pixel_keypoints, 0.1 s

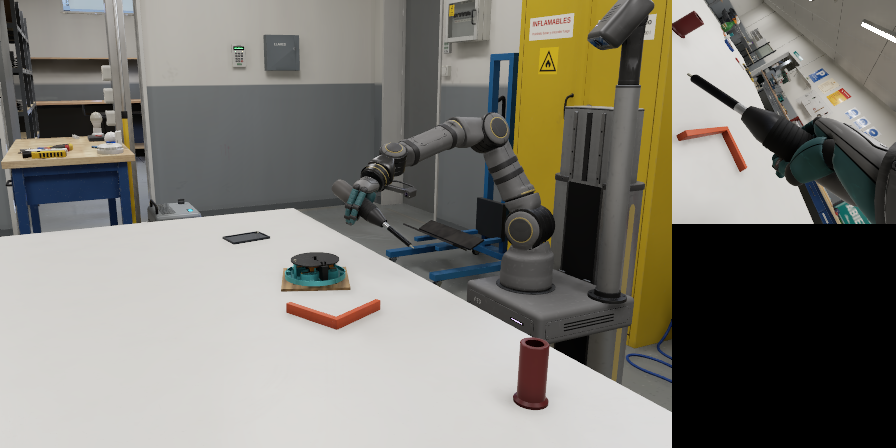R 32 -7 1279, -41 90 -15, -31 -29 -90, 0, tips 13 38 101, 17 42 103, 4 31 101. Base. Camera 448, -1 -97 -23

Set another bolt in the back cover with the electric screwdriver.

R535403490509478512506476512t505528483i499475483m500501502 B500500500
